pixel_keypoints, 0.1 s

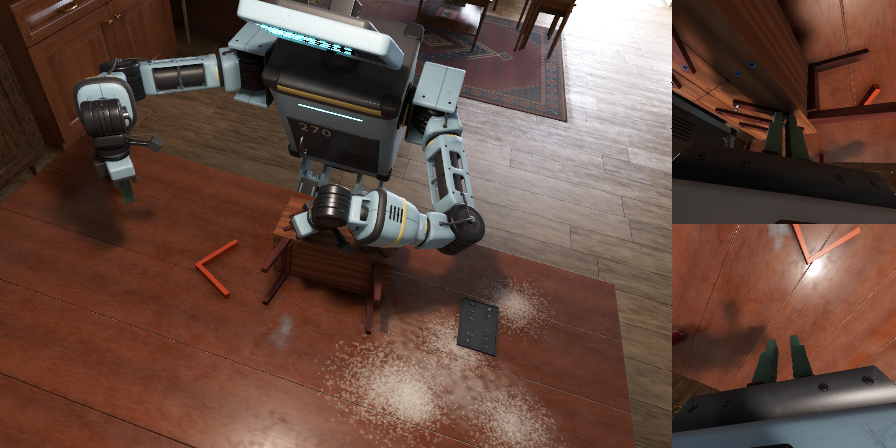R -478 -69 1082, -10 68 73, 50 67 -55, 18. L -71 16 1143, -31 25 92, -86 33 -38, 6. Base. Camera 1019, 9 -68 -73

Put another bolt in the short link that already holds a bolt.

R279393500 L484490499466511500472507498 B500500500
